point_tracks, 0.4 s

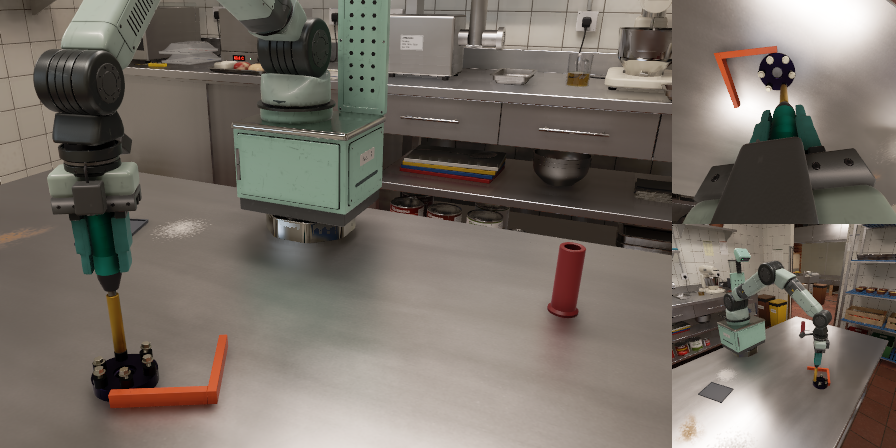R -291 47 754, 0 93 36, -99 5 -14, 33. Camera 480, 0 -93 -36
0: (92.7, 168.6, 0.710)
1: (127.8, 258.4, 0.757)
2: (84.4, 260.9, 0.750)

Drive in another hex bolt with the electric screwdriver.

0: (92.7, 165.2, 0.706)
1: (115.0, 256.0, 0.752)
2: (98.6, 257.0, 0.749)
